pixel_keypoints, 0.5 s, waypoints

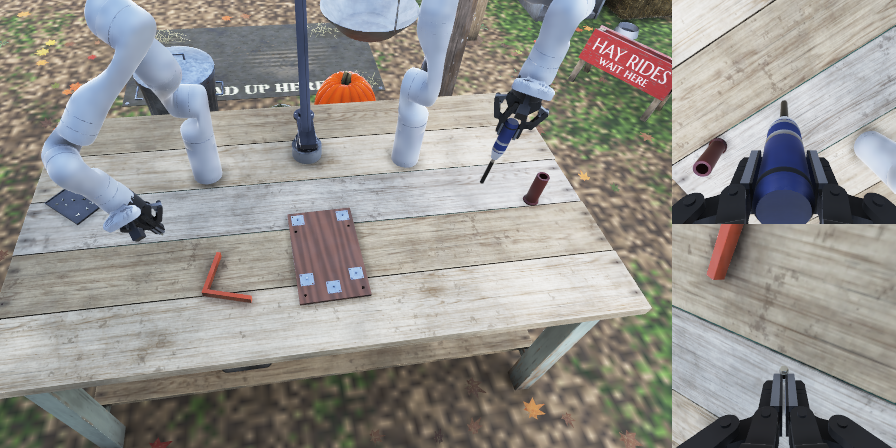R -478 8 1223, 29 44 85, -86 51 3, 2. L 443 -244 1174, -13 65 75, -92 -37 16, 34. Camera 1844, 3 -63 -78

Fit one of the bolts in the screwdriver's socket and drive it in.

R334480499367506498363512497 L659309491635367489641374488
